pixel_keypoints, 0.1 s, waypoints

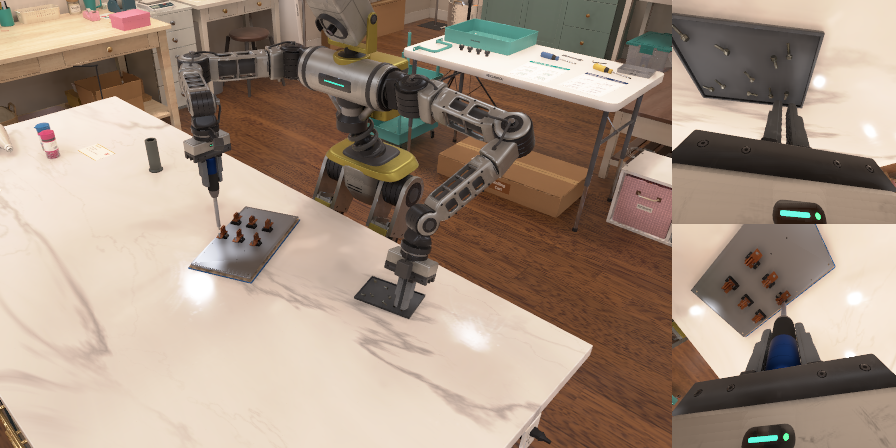R -326 -118 1523, 1 84 54, -71 38 -59, 31. L 154 185 1355, -19 93 32, 79 34 -52, 8. Base. Camera 1683, 0 -84 -54

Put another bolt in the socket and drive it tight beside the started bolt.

R370373502379434496373438509 L576551503570625503558616505 B500500500
